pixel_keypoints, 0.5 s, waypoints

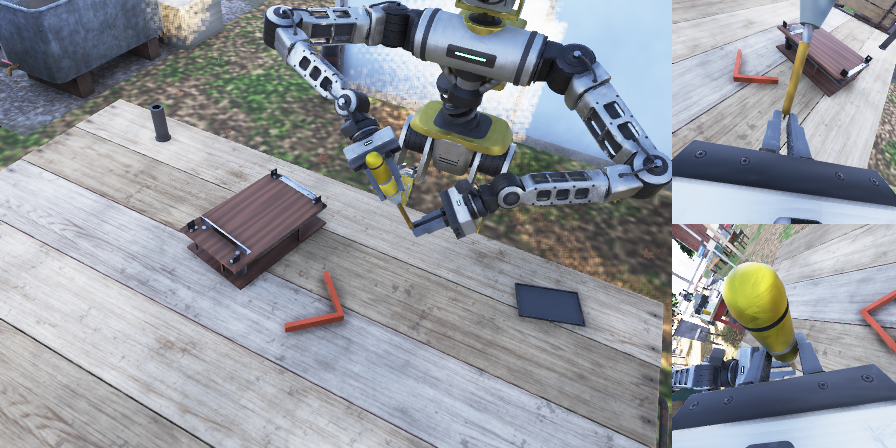R 114 -70 1033, 38 90 -19, -88 42 21, 33. L 185 10 1122, -87 39 31, -6 -70 71, 10. Base. Camera 921, 6 -71 -70

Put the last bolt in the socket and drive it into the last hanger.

R530371501561439502542453500 L638469496587495494588505498 B500500500
